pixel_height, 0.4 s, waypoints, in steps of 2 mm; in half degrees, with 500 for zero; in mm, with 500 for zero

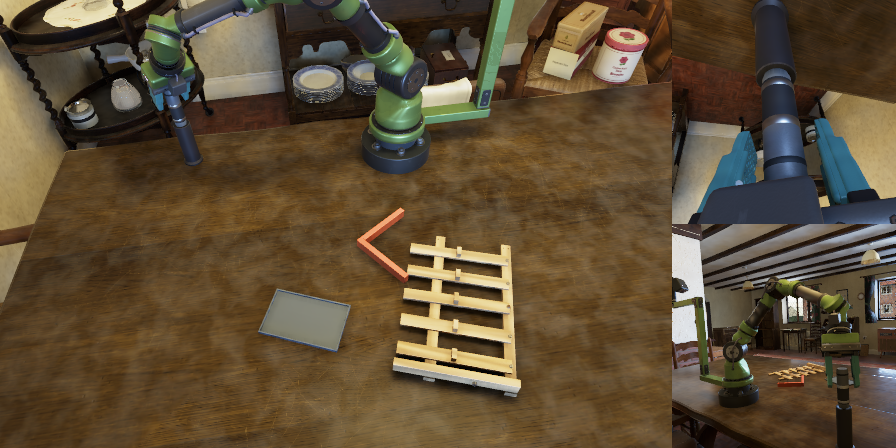R -396 571 908, -31 86 40, -78 0 -62, 52. Camera 1508, -3 74 67, 100 4 0

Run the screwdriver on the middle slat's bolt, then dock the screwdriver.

R173105457500500500500
